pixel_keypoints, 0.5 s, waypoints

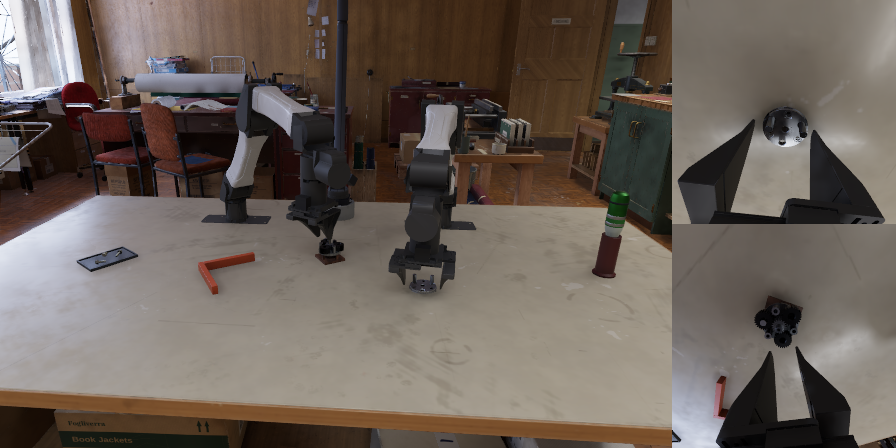R -27 22 1099, -2 94 35, 85 20 -49, 30. L 182 121 990, -1 94 34, 97 9 -23, 72. Camera 476, 0 -94 -35

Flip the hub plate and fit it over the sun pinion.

R488439500479510500496516500 L589507502607591501563583501
